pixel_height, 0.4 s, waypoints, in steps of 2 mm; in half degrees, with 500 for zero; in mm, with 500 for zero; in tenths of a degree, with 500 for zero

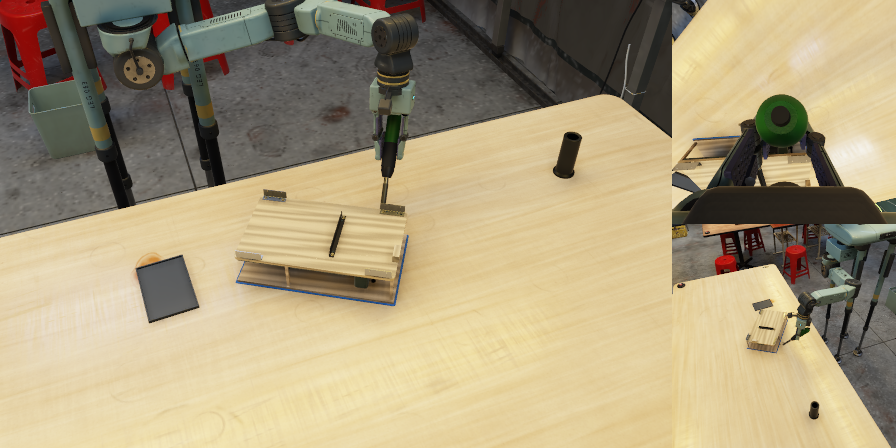R 92 830 1119, -2 99 -17, 96 -3 -27, 30. Base. Camera 1713, -2 68 73, 100 3 0

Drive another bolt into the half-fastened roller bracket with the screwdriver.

R389148441499498502471
